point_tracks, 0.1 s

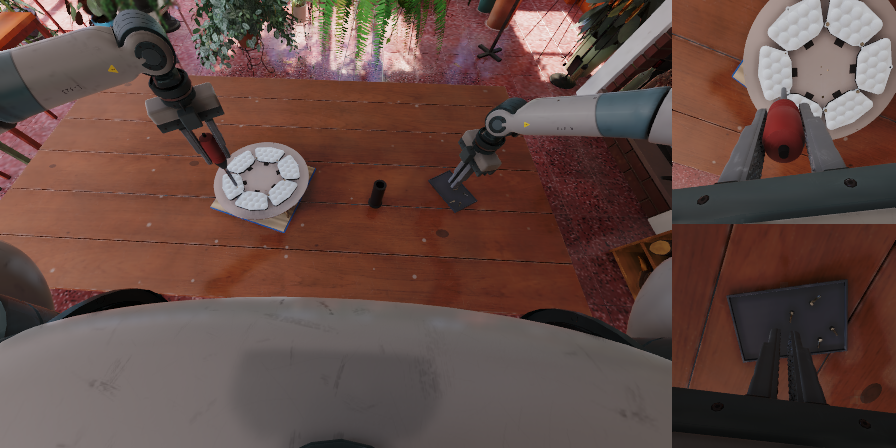R 395 -139 800, -3 43 90, 20 89 -42, 10. L -307 -178 620, 0 43 90, 89 -40 20, 36. Base. Camera 709, 0 -43 -90
0: (473.6, 156.6, 0.692)
1: (451.9, 177.5, 0.806)
2: (455.6, 184.8, 0.794)
10: (191.0, 115.3, 0.512)
11: (226.7, 150.5, 0.626)
12: (205.0, 158.0, 0.615)
base: (0.000, 0.000, 0.000)

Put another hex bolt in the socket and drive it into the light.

0: (473.0, 160.8, 0.703)
1: (453.0, 180.8, 0.818)
2: (456.2, 188.1, 0.805)
10: (190.9, 115.6, 0.512)
11: (219.7, 153.1, 0.622)
12: (212.0, 155.8, 0.618)
